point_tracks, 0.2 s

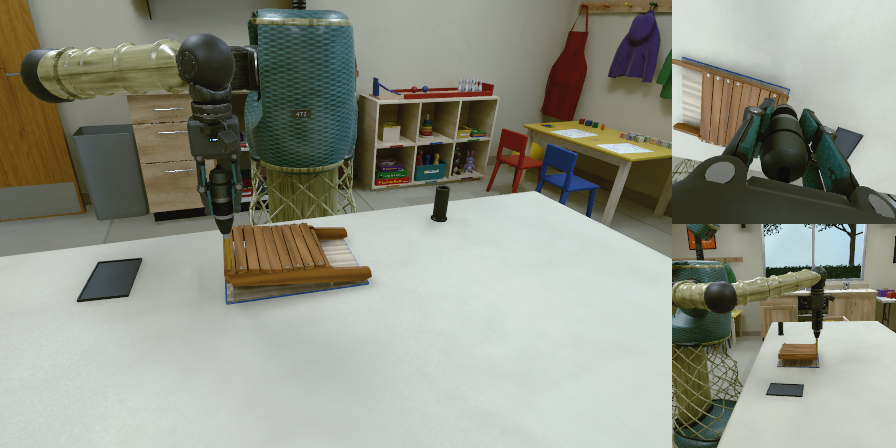R -207 -44 738, -2 90 44, -97 10 -24, 35. Base. Camera 517, 2 -89 -45
0: (213.7, 133.0, 0.685)
1: (236.8, 197.5, 0.745)
2: (205.3, 200.0, 0.732)
base: (0.000, 0.000, 0.000)

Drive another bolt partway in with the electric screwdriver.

0: (213.0, 130.2, 0.683)
1: (233.5, 195.4, 0.741)
2: (207.6, 197.4, 0.731)
